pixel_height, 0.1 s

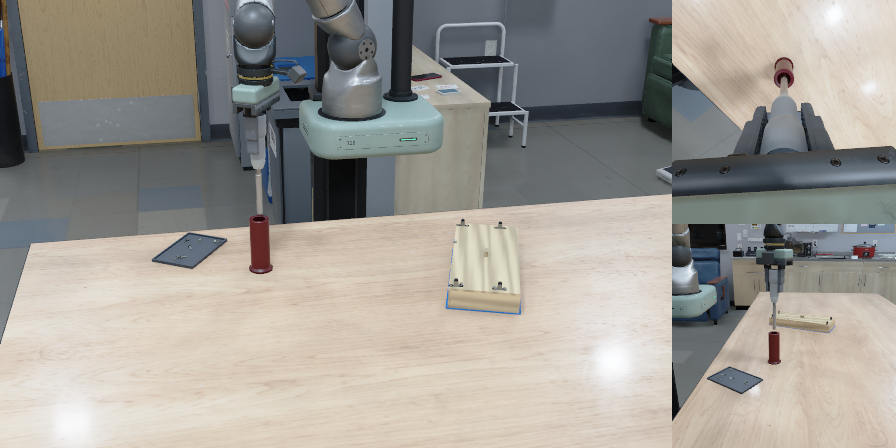R -148 508 1574, 0 100 0, -34 0 -94, 35. Base. Camera 771, 0 39 92, 100 0 0

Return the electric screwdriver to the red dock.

R258157237500500500490
